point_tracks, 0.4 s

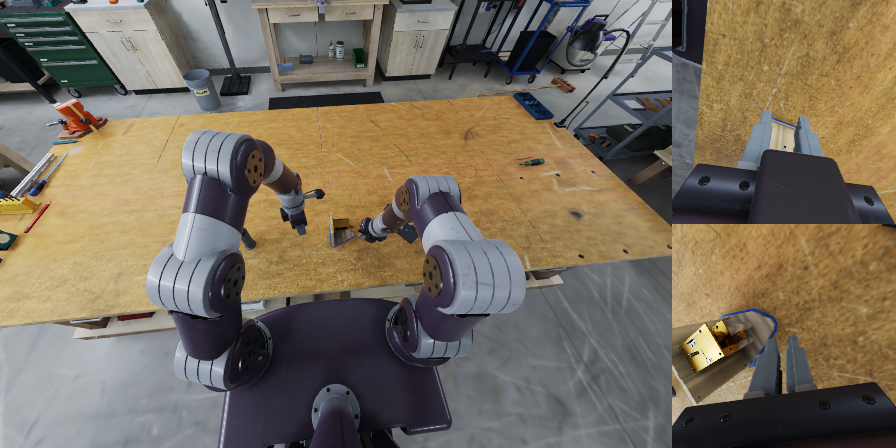R 110 43 893, -26 23 94, 90 41 15, 12. L -123 12 786, 3 54 84, -30 -80 52, 29. Base. Camera 846, 0 -54 -84
0: (375.5, 227.2, 0.781)
1: (358.9, 232.1, 0.891)
2: (366.0, 235.3, 0.896)
10: (293.5, 205.9, 0.685)
11: (298.4, 220.9, 0.799)
12: (301.4, 232.3, 0.773)
base: (0.000, 0.000, 0.000)

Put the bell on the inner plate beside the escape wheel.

0: (375.5, 227.2, 0.781)
1: (359.0, 232.1, 0.891)
2: (366.0, 235.3, 0.896)
10: (261.4, 211.7, 0.673)
11: (269.1, 226.7, 0.785)
12: (274.4, 237.3, 0.762)
